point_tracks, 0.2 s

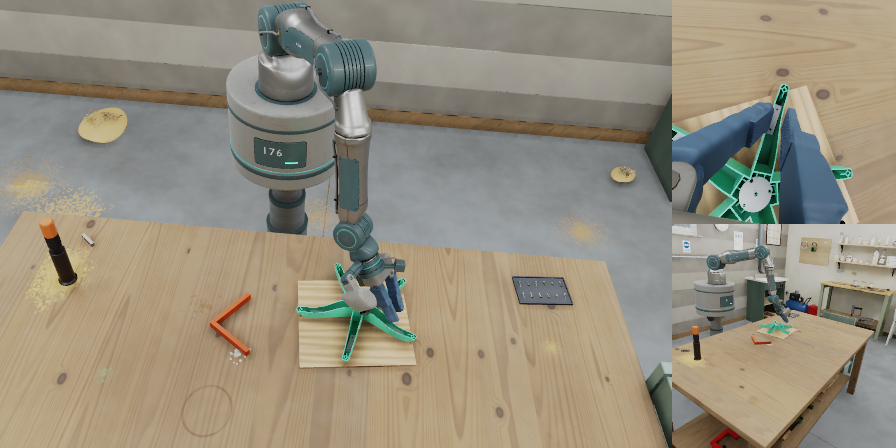R 140 225 1499, 40 85 34, -51 52 -69, 15. Base. Camera 1283, 6 -71 -70
0: (373.3, 274.5, 1.458)
1: (395.0, 310.2, 1.511)
2: (388.7, 319.0, 1.487)
base: (0.000, 0.000, 0.000)

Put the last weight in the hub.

0: (371.8, 271.9, 1.456)
1: (394.7, 306.4, 1.512)
2: (386.3, 318.0, 1.481)
